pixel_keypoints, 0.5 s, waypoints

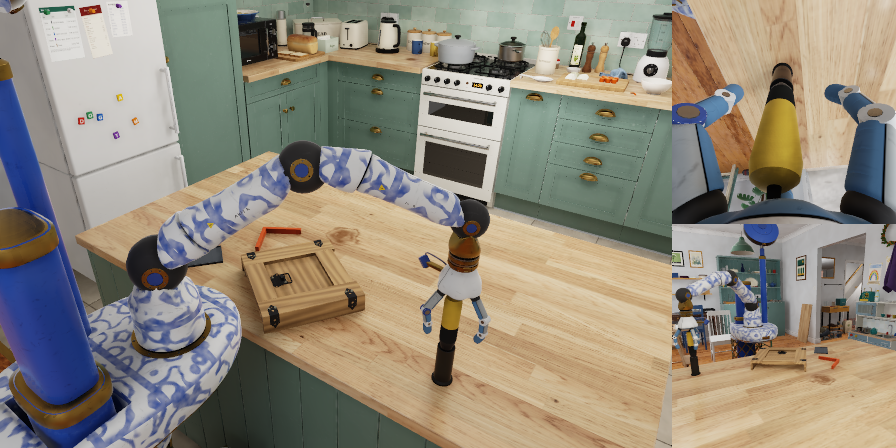R 250 210 1057, 0 87 49, 97 -11 21, 100, tips 0 -58 147, 50 30 147, -50 29 147. Base. Camera 868, 0 -87 -49

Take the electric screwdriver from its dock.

R622584505591659506639645504t500499500i500500500m500500500 B500500500
